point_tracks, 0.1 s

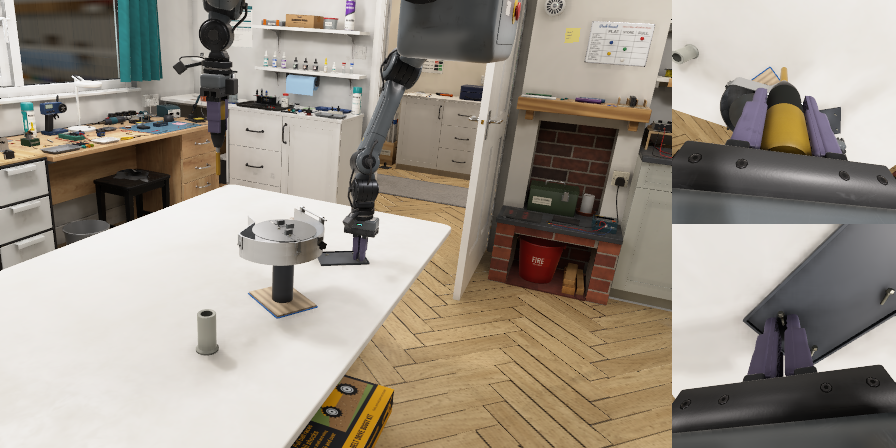R 71 95 1666, -6 94 33, -94 -16 30, 9. L -285 -236 1325, -6 94 33, 16 -31 94, 36. Base. Camera 652, 6 -94 -33
0: (361.3, 217.0, 1.626)
1: (363.0, 255.3, 1.661)
2: (353.7, 253.6, 1.670)
10: (216.3, 73.8, 1.286)
11: (221.1, 123.4, 1.352)
12: (212.6, 126.9, 1.299)
base: (0.000, 0.000, 0.000)

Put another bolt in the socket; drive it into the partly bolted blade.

0: (361.3, 217.0, 1.626)
1: (362.5, 255.3, 1.662)
2: (354.1, 253.7, 1.670)
10: (216.3, 73.3, 1.286)
11: (220.3, 123.3, 1.347)
12: (213.2, 126.2, 1.303)
